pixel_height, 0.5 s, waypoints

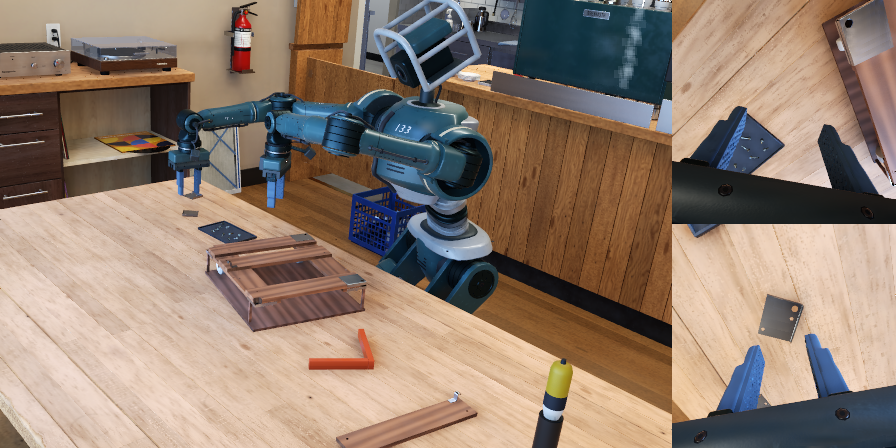R -381 730 2082, 0 100 0, -82 0 -57, 40. L -108 657 1860, 0 100 0, -21 0 -98, 69. Base. Camera 803, 3 36 93, 100 -8 0

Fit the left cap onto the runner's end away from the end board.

R182208015500558500472 B500500500
